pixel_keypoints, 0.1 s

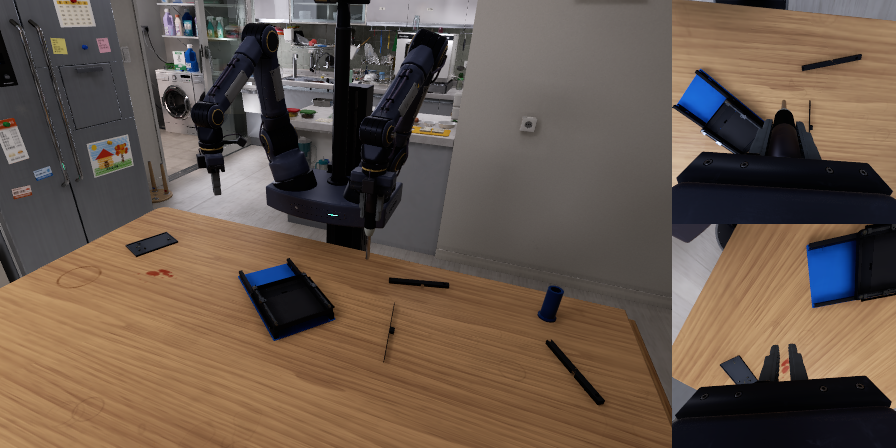R -363 -104 1193, -3 89 46, 40 43 -81, 13. L 94 -26 1057, -3 89 46, 92 20 -32, 32. Base. Camera 723, 3 -89 -46

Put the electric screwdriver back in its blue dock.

R376391500 L559424490558488496550486486 B500500500
